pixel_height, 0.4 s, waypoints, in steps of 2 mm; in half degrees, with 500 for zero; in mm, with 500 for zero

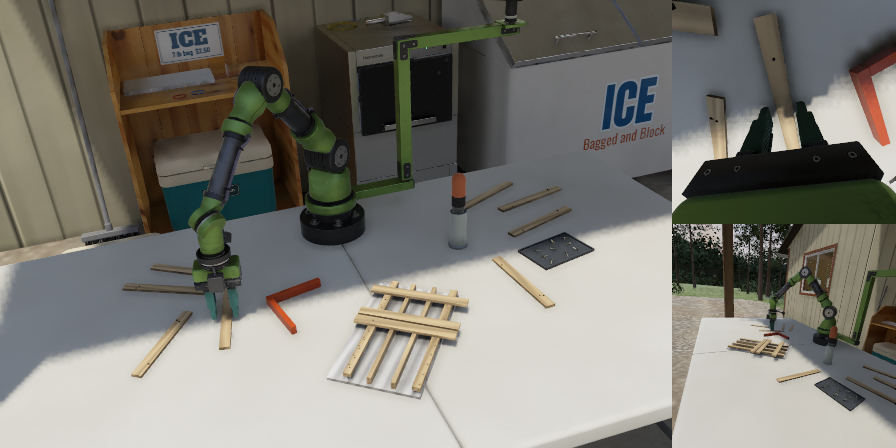R -305 838 1153, 0 100 0, 100 0 9, 35. Camera 1622, -4 49 87, 100 8 0

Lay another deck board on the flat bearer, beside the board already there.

R225314385500500500500
